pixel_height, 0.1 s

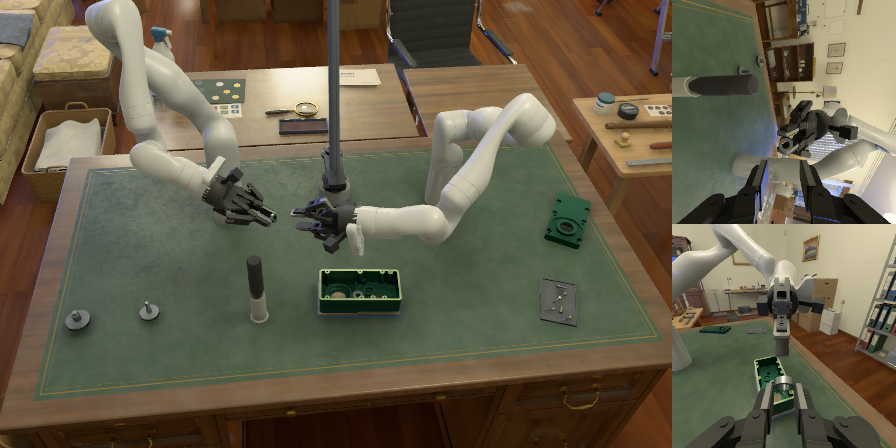R -149 1062 1077, 89 34 -29, -31 0 -95, 21. L -51 1045 1049, -92 26 29, -24 -97 8, 33. Camera 1349, 2 71 70, 100 -2 0

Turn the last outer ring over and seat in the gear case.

R270215288500501500495 L303219303500500500499
